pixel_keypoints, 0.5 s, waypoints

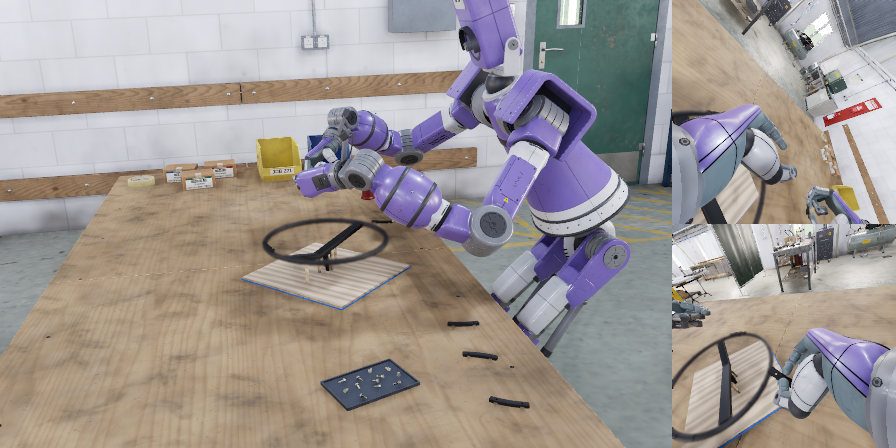R -31 -114 1806, 26 89 -38, -97 23 -12, 1, tips 18 34 107, 19 56 107, 7 44 66, -10 41 59. L -66 -125 1590, -14 -20 97, 91 -42 4, 17, tips 15 -25 125, 15 -69 126, 6 -44 74, -10 -41 66. Base. Camera 646, -4 -95 -32

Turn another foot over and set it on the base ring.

R467384470478413439473416440t501504498i500498499r500500500 L480431521480409517468417518t500500500i500500500m500501500r500500500
